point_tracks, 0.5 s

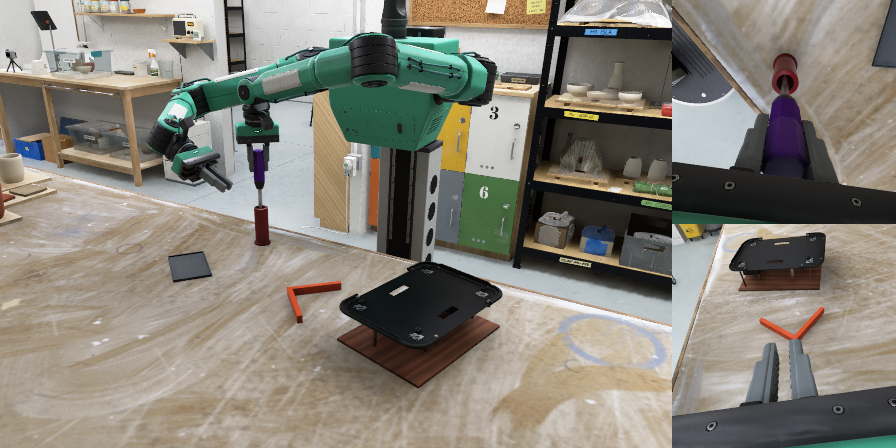R -267 -92 1299, 76 60 -25, -51 32 -80, 11. L -213 -158 1493, -2 90 43, -97 9 -24, 29. Base. Camera 650, 1 -92 -38
0: (188.4, 156.0, 1.329)
1: (227.7, 182.6, 1.311)
2: (218.9, 186.1, 1.286)
10: (255.9, 122.7, 1.442)
11: (248.8, 166.2, 1.487)
12: (266.5, 165.1, 1.499)
base: (0.000, 0.000, 0.000)

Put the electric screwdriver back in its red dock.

0: (188.4, 155.9, 1.329)
1: (227.7, 182.6, 1.311)
2: (218.9, 186.0, 1.286)
10: (257.2, 141.8, 1.462)
11: (255.1, 183.8, 1.510)
12: (262.3, 183.3, 1.515)
